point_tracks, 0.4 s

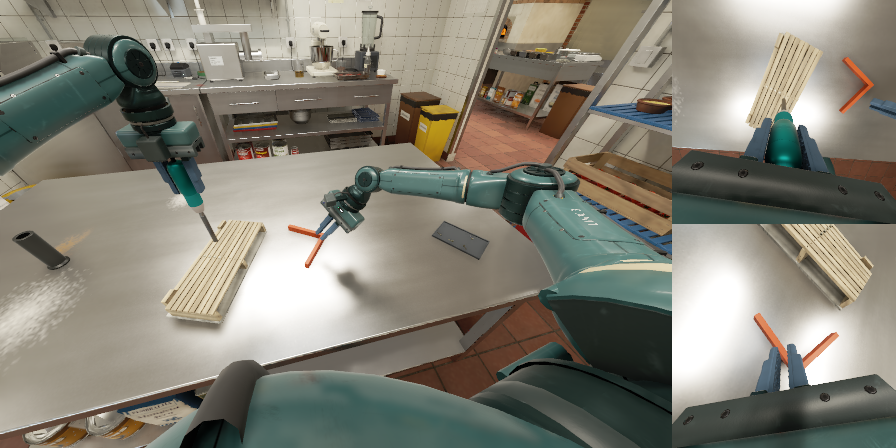R -39 26 639, -59 63 50, -64 -74 19, 11. L -305 -77 461, 0 74 67, 100 -6 7, 35. Base. Head -21 42. Camera 523, 0 -74 -67
0: (347.2, 203.7, 0.579)
1: (324.8, 236.3, 0.636)
2: (318.0, 228.1, 0.642)
10: (155.4, 125.4, 0.380)
11: (200.6, 184.9, 0.463)
12: (173.0, 186.2, 0.459)
base: (0.000, 0.000, 0.000)
head: (-0.363, 0.733)

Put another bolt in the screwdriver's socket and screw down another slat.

0: (377.1, 199.7, 0.583)
1: (358.4, 233.6, 0.651)
2: (349.4, 227.8, 0.650)
10: (155.1, 124.7, 0.379)
11: (191.7, 184.9, 0.461)
12: (181.6, 185.4, 0.460)
